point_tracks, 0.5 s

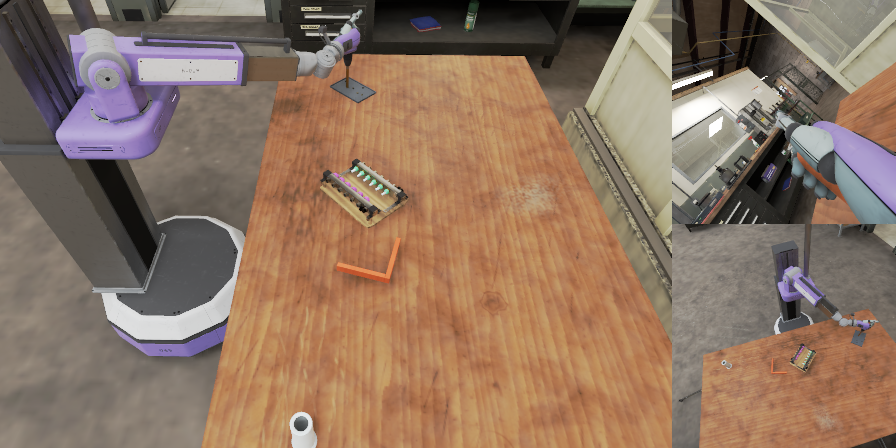R 30 -684 1507, -18 -76 62, 98 -18 7, 0, tips 66 95 80, 22 32 69, 5 31 70, -11 31 70, -28 37 72. Base. Camera 1655, 0 -66 -75
0: (351.0, 40.7, 1.433)
1: (341.0, 23.5, 1.507)
2: (346.7, 22.6, 1.508)
3: (0.066, 0.095, 0.080)
4: (0.022, 0.032, 0.069)
5: (0.005, 0.031, 0.070)
6: (-0.011, 0.031, 0.070)
7: (-0.028, 0.037, 0.072)
base: (0.000, 0.000, 0.000)

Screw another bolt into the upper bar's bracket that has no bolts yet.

0: (355.5, 43.7, 1.419)
1: (349.1, 25.9, 1.495)
2: (355.0, 25.3, 1.495)
3: (0.065, 0.096, 0.080)
4: (0.022, 0.033, 0.063)
5: (0.005, 0.033, 0.063)
6: (-0.011, 0.032, 0.065)
7: (-0.028, 0.037, 0.070)
